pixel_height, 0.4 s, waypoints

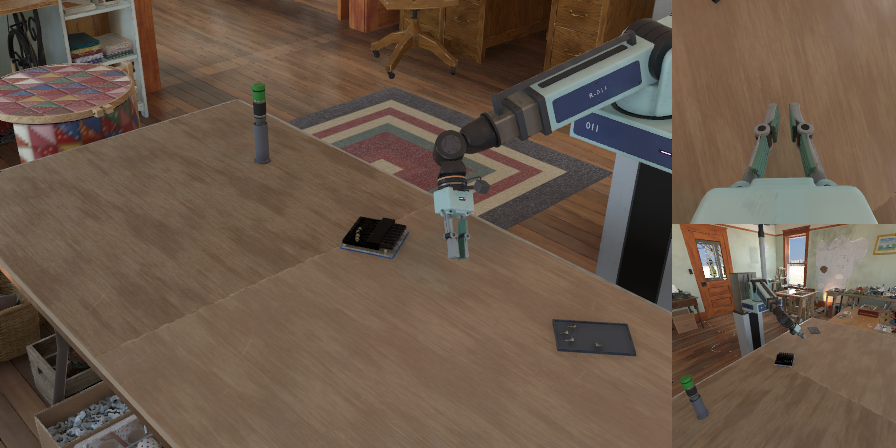R 252 958 1525, 5 73 -68, -82 -36 -44, 13. Base. Camera 1040, 0 50 86, 100 1 0

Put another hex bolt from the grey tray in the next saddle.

R511278078537463518500
